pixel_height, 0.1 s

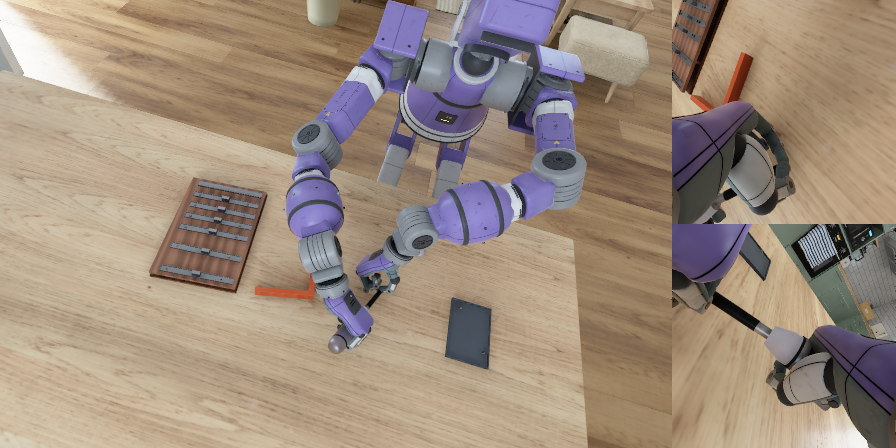R 131 870 324, -14 93 -34, 86 -6 -51, 0, tips 35 64 102, 20 38 68, 5 37 67, -9 33 62. L 216 877 447, 27 87 -42, 84 -43 -35, 0, tips 18 -40 106, 20 -51 108, 6 -45 62, -10 -43 56. Base. Camera 902, 11 81 58, 99 -13 0

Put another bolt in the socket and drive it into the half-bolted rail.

R344342033501500500500t499501499i500508489m500507492r500508492 L379293026496496494500t502489493i501510493m500500500r500500500 B500500500
